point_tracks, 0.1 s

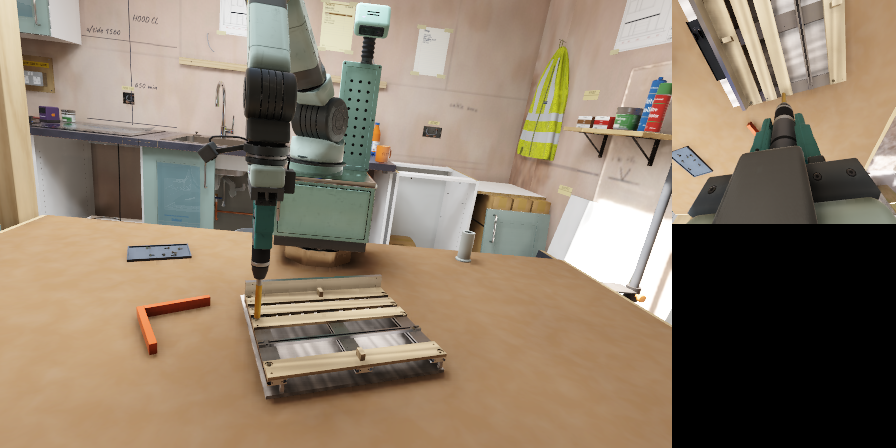R -122 22 642, -10 96 28, 26 29 -92, 31. Camera 1160, 11 -96 -27
0: (265.0, 163.6, 0.609)
1: (259.9, 231.4, 0.666)
2: (262.5, 241.4, 0.619)

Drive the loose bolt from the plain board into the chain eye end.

0: (263.9, 163.3, 0.608)
1: (259.6, 234.1, 0.651)
2: (260.6, 238.0, 0.632)
